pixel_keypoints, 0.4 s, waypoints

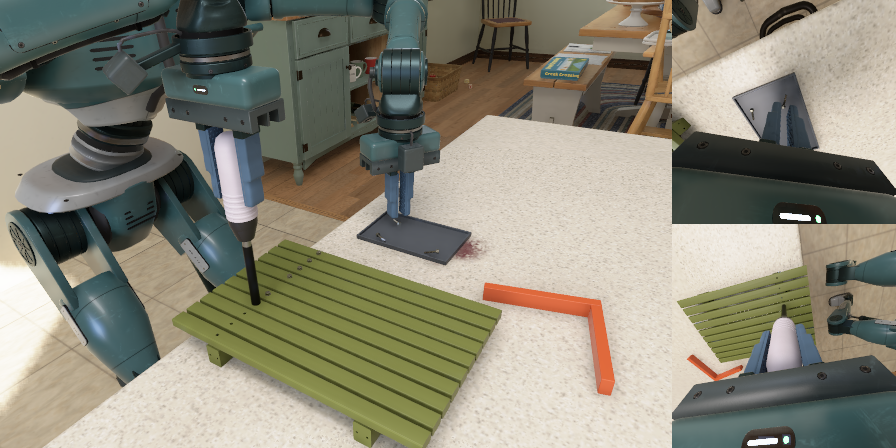R -101 -36 511, 5 87 48, -82 -23 52, 33. L 99 -26 783, 4 88 48, 93 -21 29, 10. Base. Camera 394, -4 -87 -48

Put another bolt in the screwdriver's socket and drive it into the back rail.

R383276505408455521395448488 L557352518564457517547463517 B500500500
